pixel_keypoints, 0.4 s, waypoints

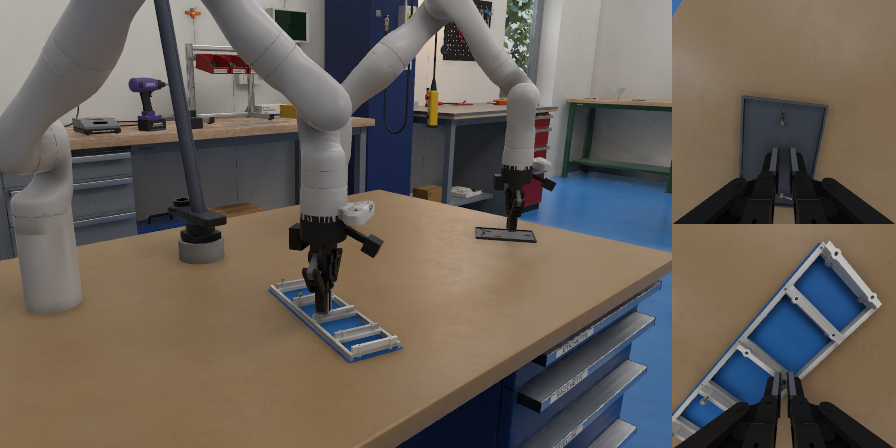R -21 121 921, -1 96 26, -32 25 -91, 6. L 451 -7 1435, -1 96 26, -10 26 -96, 10. Camera 408, 1 -96 -26

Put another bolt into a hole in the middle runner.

R485506499489608493481613504 L678426500
